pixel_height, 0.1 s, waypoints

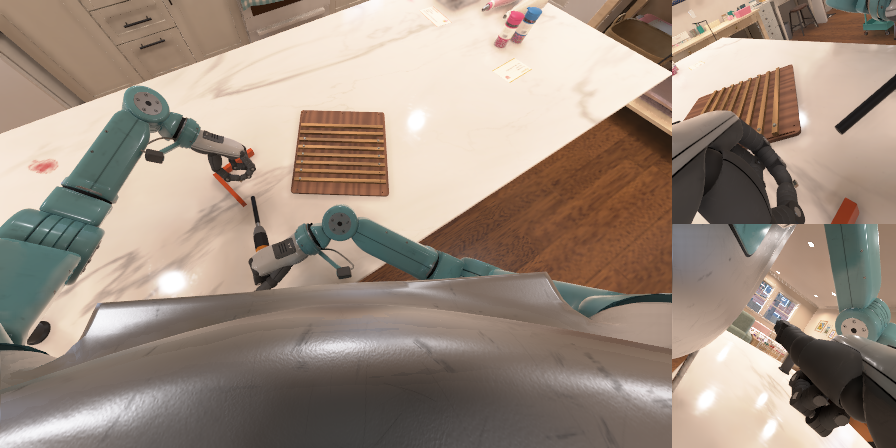R -162 493 62, -48 80 -36, -79 -57 -21, 0, tips 65 95 79, 22 38 59, 5 35 57. L -243 498 324, 11 95 -30, -95 1 -30, 0, tips 18 -39 106, 20 -52 108, 6 -45 63. Base. Head -4 68. Camera 549, 0 93 38, 100 0 0

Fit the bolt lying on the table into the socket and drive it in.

R259282056500500500500t499501500i500502500m500504499 L248174053499499500500t500496498i500504498m500500500 B500500500 E503500
